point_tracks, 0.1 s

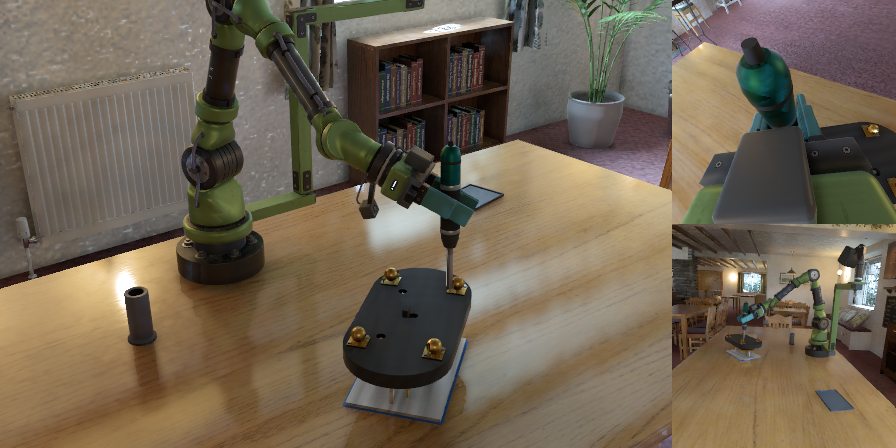R 193 -21 1183, 86 49 -12, -32 36 -88, 35. Camera 718, -2 -91 -42
0: (394.2, 170.1, 1.198)
1: (467.5, 202.8, 1.207)
2: (460.9, 215.3, 1.159)

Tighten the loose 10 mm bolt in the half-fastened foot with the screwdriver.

0: (394.7, 173.4, 1.199)
1: (466.0, 209.8, 1.194)
2: (463.5, 214.4, 1.176)
